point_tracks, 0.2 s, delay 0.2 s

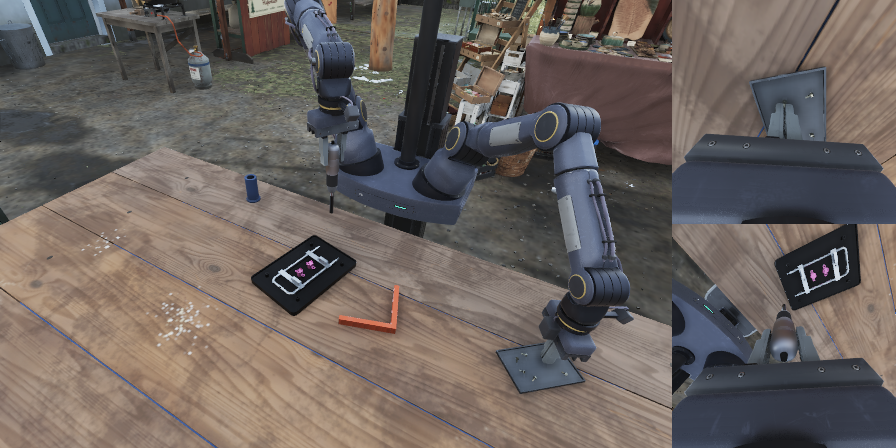R -9 -162 886, -3 78 63, -86 30 -41, 34. L 456 283 780, -2 78 63, -9 63 -77, 2. Base. Camera 1474, 2 -78 -63
0: (332.5, 108.8, 0.811)
1: (340.9, 154.2, 0.898)
2: (321.6, 159.3, 0.875)
10: (571.5, 321.0, 0.705)
11: (549.1, 359.6, 0.772)
12: (545.5, 350.4, 0.789)
base: (0.000, 0.000, 0.000)

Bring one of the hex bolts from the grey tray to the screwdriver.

0: (354.2, 114.9, 0.779)
1: (354.7, 163.0, 0.859)
2: (347.5, 165.0, 0.851)
10: (571.6, 321.2, 0.705)
11: (549.1, 359.4, 0.772)
12: (545.7, 350.8, 0.788)
